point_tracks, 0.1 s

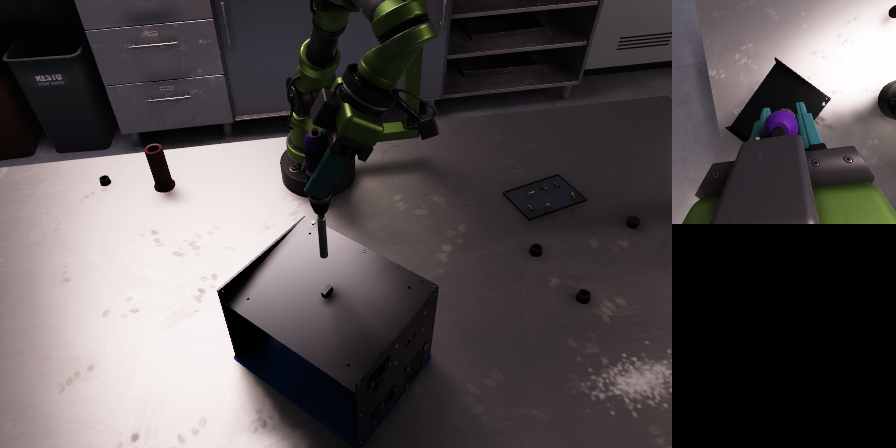R -26 -62 747, -46 69 56, -13 -68 72, 35. Camera 1587, -4 -72 -69
0: (359.5, 101.8, 0.679)
1: (317.4, 189.2, 0.727)
2: (312.8, 163.1, 0.766)

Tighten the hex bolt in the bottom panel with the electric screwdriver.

0: (349.4, 81.4, 0.708)
1: (309.2, 164.4, 0.760)
2: (306.0, 144.6, 0.792)
